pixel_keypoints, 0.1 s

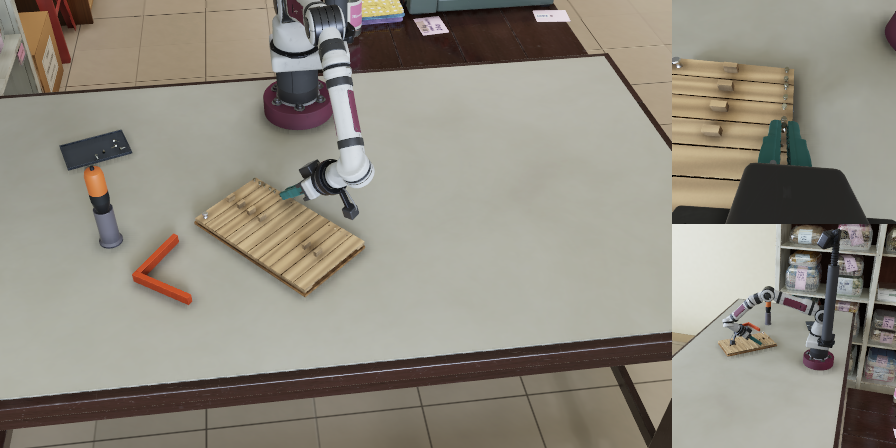R -100 -66 1684, -56 15 82, 66 -51 55, 6. Camera 1130, -1 -74 -67

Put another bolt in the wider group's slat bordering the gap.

R483435501448456501455450499
